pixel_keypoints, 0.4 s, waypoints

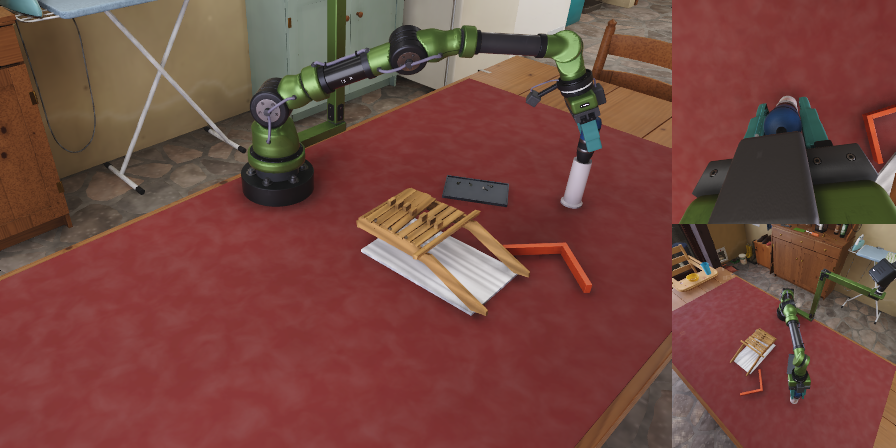R 547 -181 1312, 42 77 48, -9 56 -82, 40. Camera 771, 1 -82 -58

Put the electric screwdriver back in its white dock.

R738301500746361508756386492
